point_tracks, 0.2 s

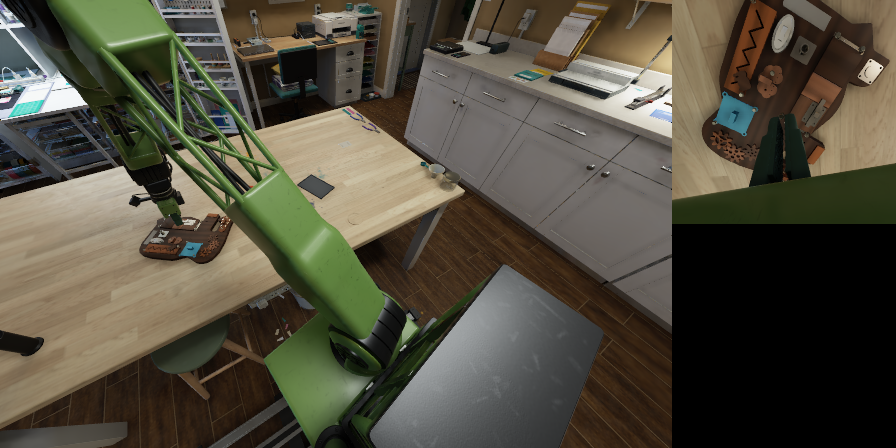R -568 0 825, -11 68 73, -58 -64 50, 6. Base. Camera 710, 0 -63 -78
0: (164.8, 198.2, 0.738)
1: (180.0, 225.4, 0.819)
2: (178.3, 220.8, 0.832)
base: (0.000, 0.000, 0.000)

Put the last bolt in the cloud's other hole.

0: (165.0, 198.1, 0.738)
1: (179.8, 224.8, 0.820)
2: (178.6, 221.3, 0.830)
base: (-0.002, -0.013, 0.057)
